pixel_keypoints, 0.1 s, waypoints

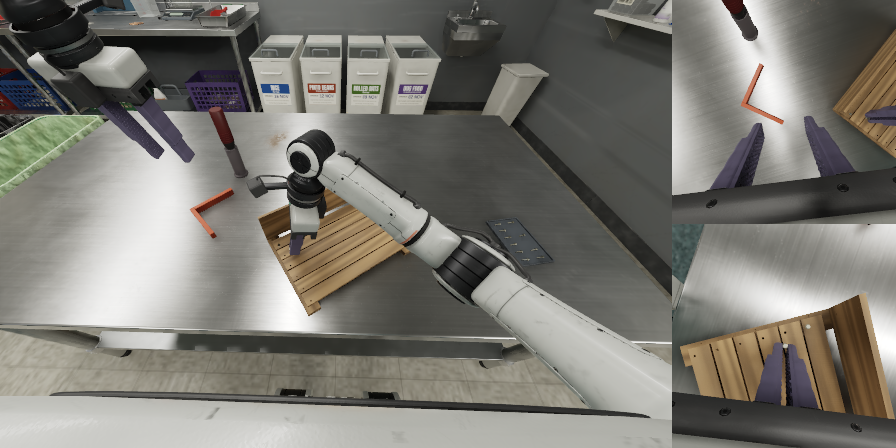R -99 57 541, -23 65 72, -18 -76 63, 6. L -316 -138 428, 5 46 89, 98 15 -13, 56. Base. Head 2 51. Camera 500, 0 -63 -78

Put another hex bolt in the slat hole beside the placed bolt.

R481473467481530485480521477 L277298498353395499318388499 B500500500 E500500
